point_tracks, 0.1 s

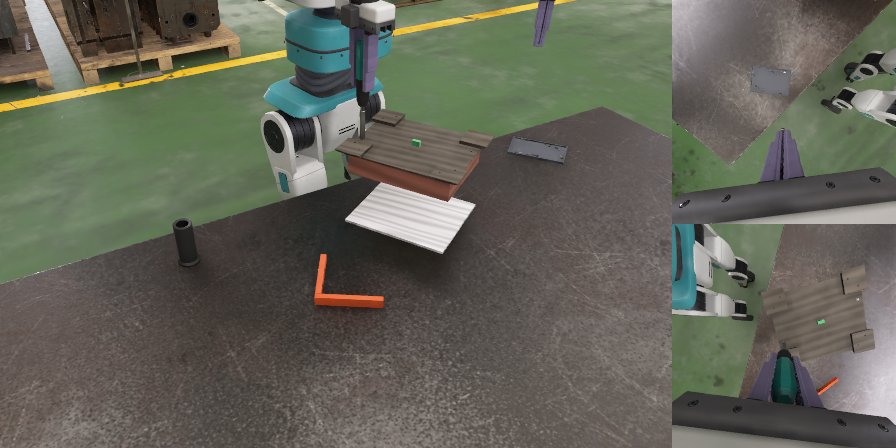R 55 -291 1210, 1 81 59, 60 47 -65, 27. L 540 -488 1573, 1 80 60, -99 -9 13, 2. Base. Camera 802, 0 -81 -59
0: (362.9, 22.3, 1.139)
1: (354.6, 77.7, 1.226)
2: (368.9, 84.9, 1.195)
10: (547.2, -6.7, 1.500)
11: (533.5, 39.6, 1.574)
12: (541.9, 40.0, 1.571)
base: (0.000, 0.000, 0.000)

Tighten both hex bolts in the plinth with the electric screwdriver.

0: (362.8, 23.1, 1.141)
1: (357.7, 78.7, 1.226)
2: (365.3, 85.3, 1.198)
10: (547.3, -6.6, 1.500)
11: (533.9, 39.7, 1.574)
12: (541.7, 40.1, 1.571)
